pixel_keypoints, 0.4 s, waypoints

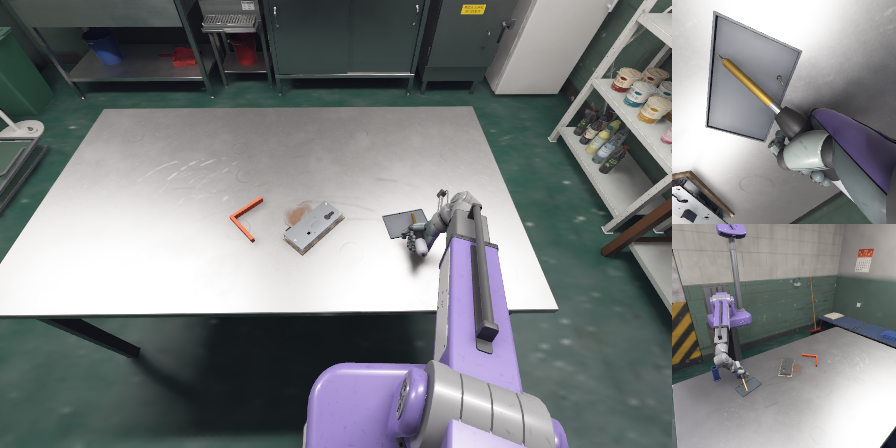R 202 47 1010, -95 14 28, 30 70 65, 0, tips 36 65 101, 19 31 74, 5 29 74, -8 26 69, -20 27 69. Base. Head 1 55. Camera 894, 0 -57 -82

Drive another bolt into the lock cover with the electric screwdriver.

R600511503561516503562523503t499505498i501499491m500500500r501503483l502500483 E500500
